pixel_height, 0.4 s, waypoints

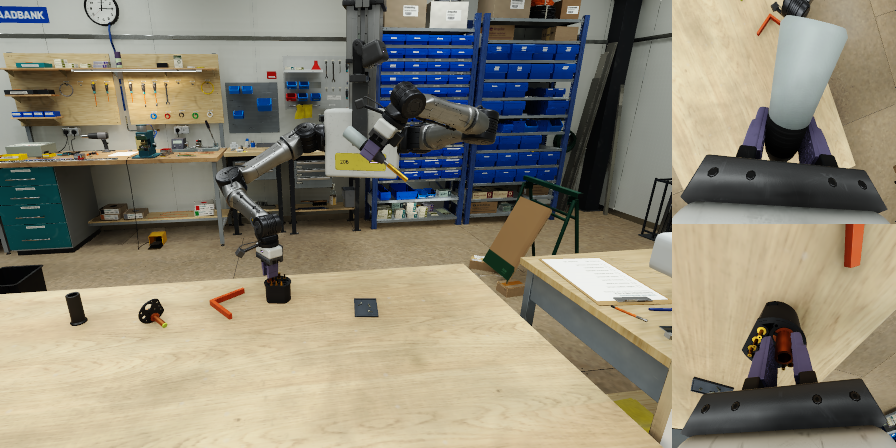R -234 587 1237, -1 100 0, -64 0 77, 20. L 94 157 1097, -54 82 21, 36 0 93, 37. Base. Camera 689, 0 32 95, 100 1 0

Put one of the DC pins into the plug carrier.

R269271102501500499515 L369152534500500500463 B500500500
